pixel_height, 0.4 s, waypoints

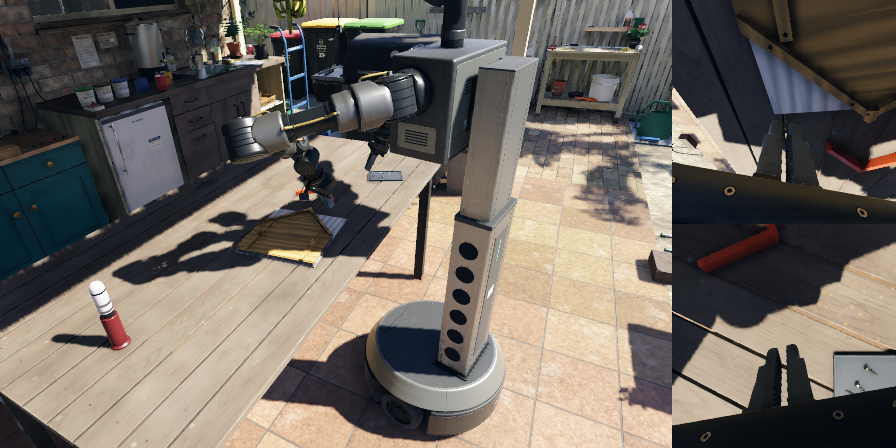R 106 672 1568, -40 91 -7, -15 1 99, 7. L -49 668 1254, 29 90 32, -73 -1 68, 6. Base. Camera 767, -2 51 86, 100 4 0

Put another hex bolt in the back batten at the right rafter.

R376163086495574470501 L320217073495519506494
